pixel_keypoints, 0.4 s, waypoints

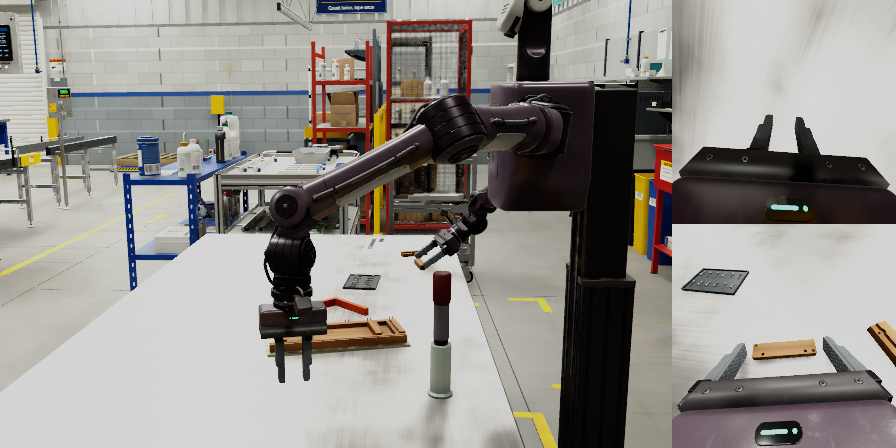R 282 116 2324, -81 59 2, -11 -18 98, 110. L -72 255 1222, 1 98 18, -98 4 -17, 31. Base. Camera 1336, -1 -98 -19

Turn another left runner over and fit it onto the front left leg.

R615523501589560509581551492 L456620500
